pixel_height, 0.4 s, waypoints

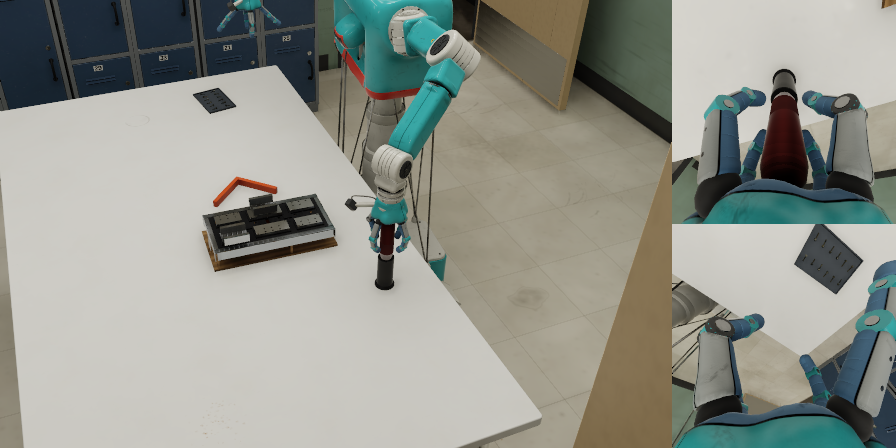R -271 981 2289, 0 100 0, -28 0 96, 60, tips 0 -36 123, 96 0 108, 0 37 123, -96 0 109. L 126 1099 1362, 0 100 0, -72 0 69, 55, tips 0 35 123, 34 0 123, 0 -34 123, -34 0 123. Base. Camera 1233, 0 61 79, 100 -1 0

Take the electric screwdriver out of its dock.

R249029252500500500499t500500500i499500501m500500499r499500500 L387243124500500500500t500500500i500500500m500500500r500500500 B500500500
